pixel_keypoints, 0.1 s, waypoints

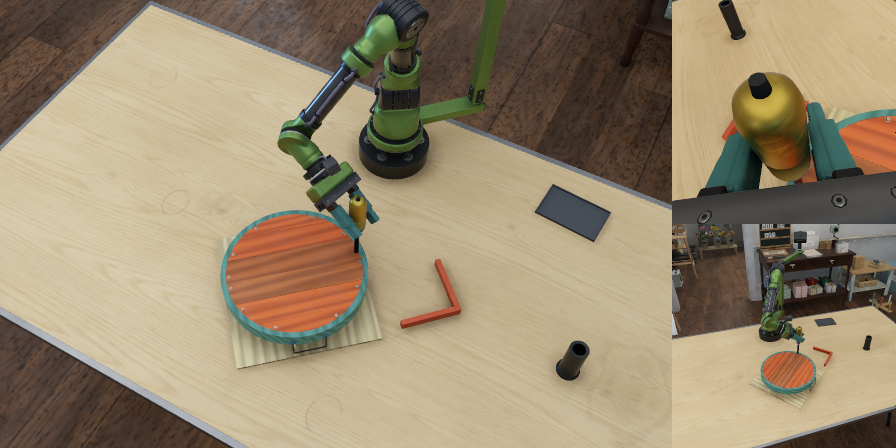R 55 1 1534, 62 78 7, -70 59 -40, 40. Camera 1468, -1 -56 -83

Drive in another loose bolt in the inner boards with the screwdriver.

R489430502529496497523505507
